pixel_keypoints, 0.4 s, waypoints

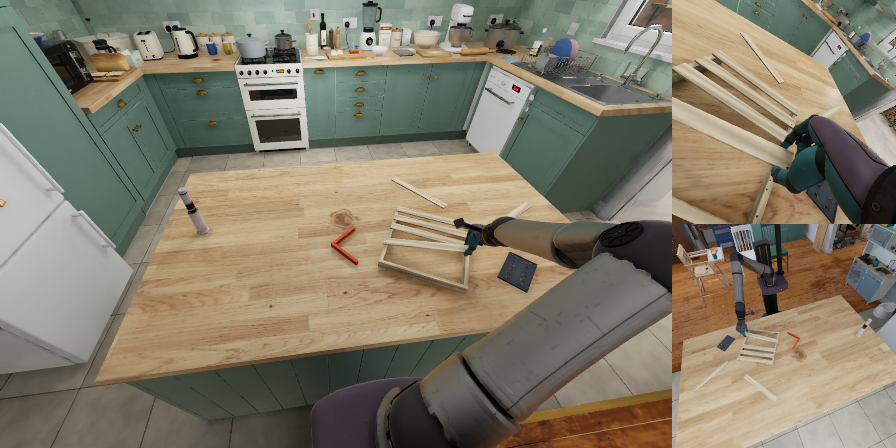R 441 82 880, -5 69 72, 35 -66 66, 16, tips 15 27 124, 15 70 125, 7 45 63, -10 42 56, -22 41 51. Base. Camera 790, 0 -71 -71

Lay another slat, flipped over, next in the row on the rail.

R646461429626507443626500432t501508498i501493499m500500500r500501500l501499501 B500500500
